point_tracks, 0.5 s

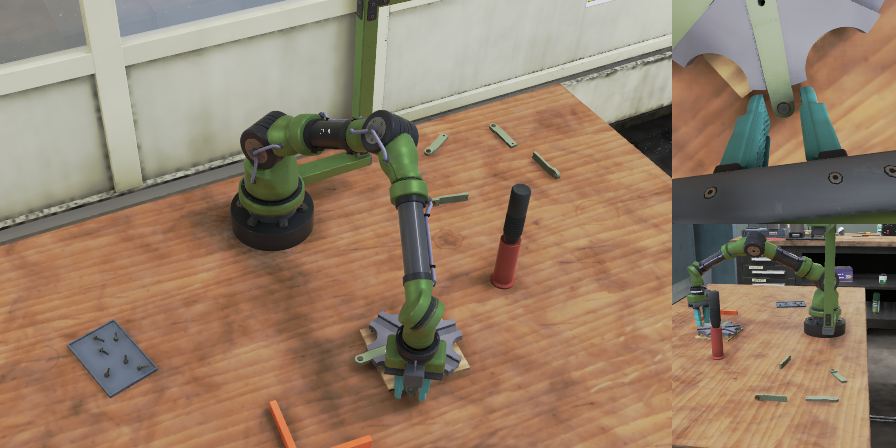R 127 280 1564, -1 67 74, 99 10 -7, 29. Camera 1290, 3 -73 -68
0: (415.3, 348.1, 1.475)
1: (395.2, 386.6, 1.566)
2: (424.3, 389.9, 1.562)

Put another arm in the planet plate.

0: (415.8, 345.7, 1.471)
1: (395.7, 384.6, 1.562)
2: (424.4, 387.9, 1.558)
